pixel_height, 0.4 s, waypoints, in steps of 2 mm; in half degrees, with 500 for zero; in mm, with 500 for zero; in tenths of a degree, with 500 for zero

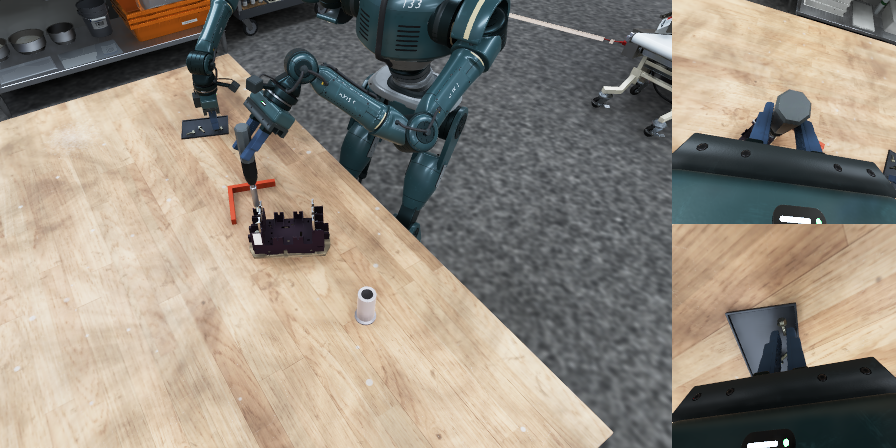R -387 864 1200, 0 100 1, 27 1 -96, 9. L -198 609 755, -60 69 -40, -55 0 84, 29. Base. Camera 1654, 0 75 67, 100 0 0

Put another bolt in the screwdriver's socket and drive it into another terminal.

R215126389500500500501 L244156512500500500471
